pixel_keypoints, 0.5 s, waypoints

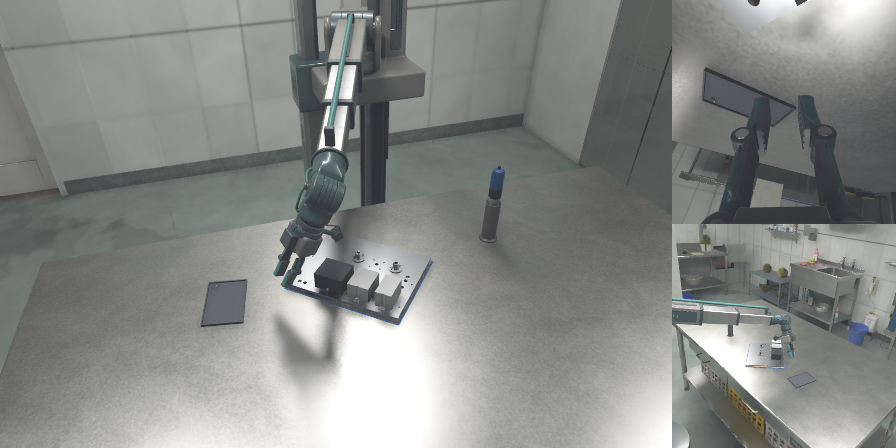R -117 116 1155, -41 79 45, 54 61 -58, 24. Base. Camera 831, -4 -82 -57

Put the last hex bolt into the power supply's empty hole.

R422517597381556553386572547
